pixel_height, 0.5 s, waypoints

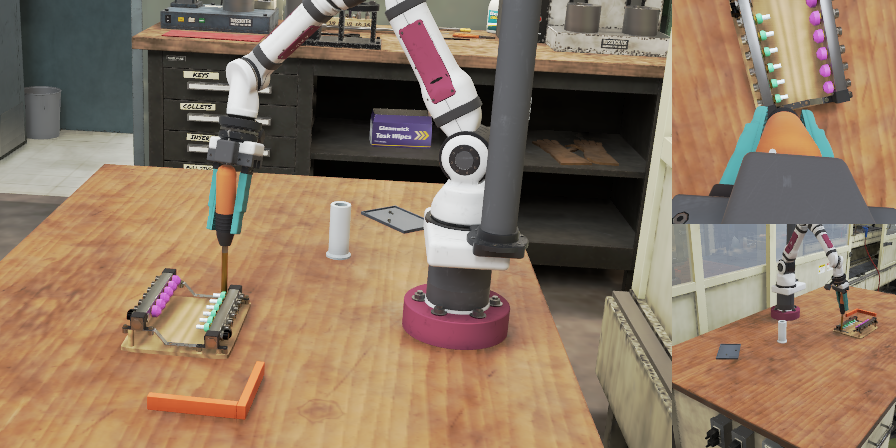R -156 511 1511, -12 96 -27, -92 0 39, 32. Camera 652, 1 31 95, 100 -5 0

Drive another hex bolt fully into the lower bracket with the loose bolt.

R223226137500500500468
